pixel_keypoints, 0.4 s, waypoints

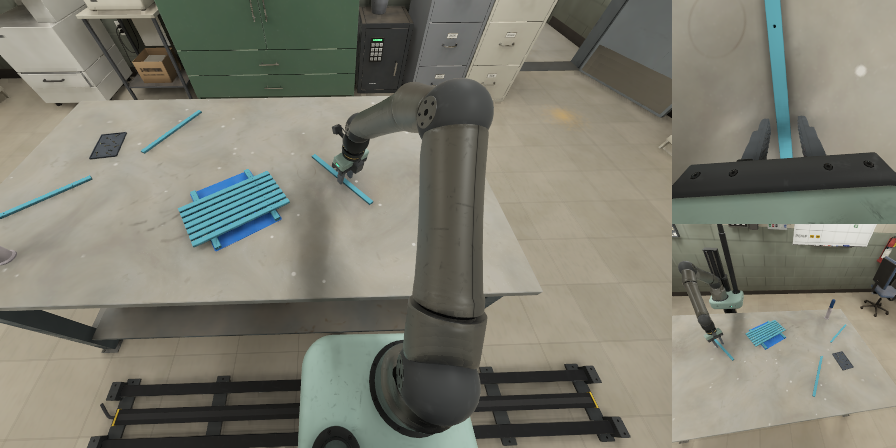R 32 -161 904, -14 44 89, 76 -53 38, 34. Base. Camera 671, 0 -57 -82

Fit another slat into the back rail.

R493375562488421547499412546 B500500500
